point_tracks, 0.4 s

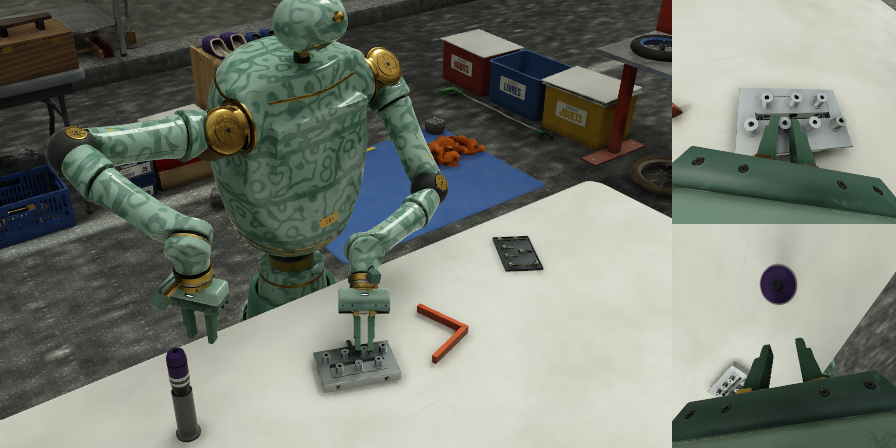R -251 205 1432, 2 85 53, -94 -17 30, 32. L 60 260 1626, -1 95 -30, -100 0 2, 15. Base. Camera 1132, -1 -84 -54
0: (193.8, 280.9, 1.367)
1: (213.6, 335.4, 1.424)
2: (189.0, 329.4, 1.439)
10: (363.1, 289.7, 1.662)
11: (354.9, 344.9, 1.626)
12: (371.4, 345.0, 1.626)
base: (0.000, 0.000, 0.000)

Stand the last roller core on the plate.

0: (193.9, 280.9, 1.367)
1: (213.7, 335.4, 1.424)
2: (189.1, 329.4, 1.439)
10: (362.9, 289.5, 1.662)
11: (352.3, 344.7, 1.627)
12: (374.1, 344.8, 1.626)
